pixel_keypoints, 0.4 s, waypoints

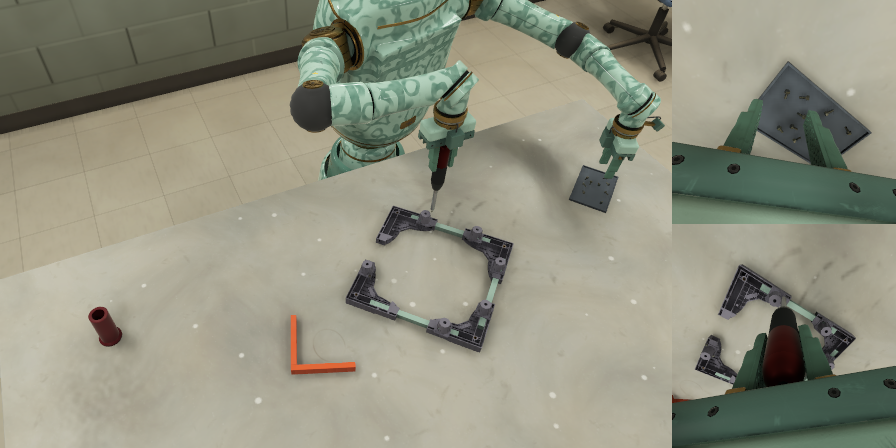R 237 -138 1289, 1 67 74, 93 -27 24, 32. L 720 -152 1518, 0 66 75, -7 75 -65, 46. Base. Camera 1086, 0 -66 -75

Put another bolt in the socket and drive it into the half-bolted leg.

R610348505599413507606409501 L785361500 B500500500
